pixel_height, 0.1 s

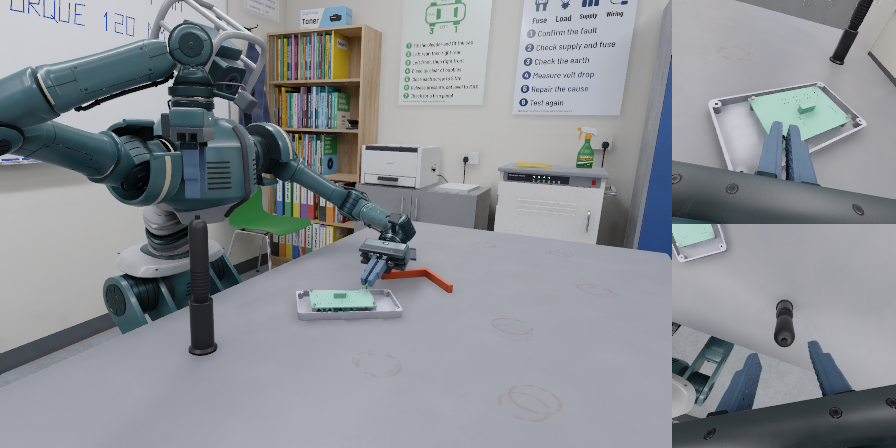R -218 101 701, 0 100 1, 12 1 -99, 52. L 81 333 944, -44 39 -81, -88 0 48, 6. Base. Camera 379, 1 22 98, 100 -2 0

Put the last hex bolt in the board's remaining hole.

R195186279500500500500 L368279046500500500498 B500500500
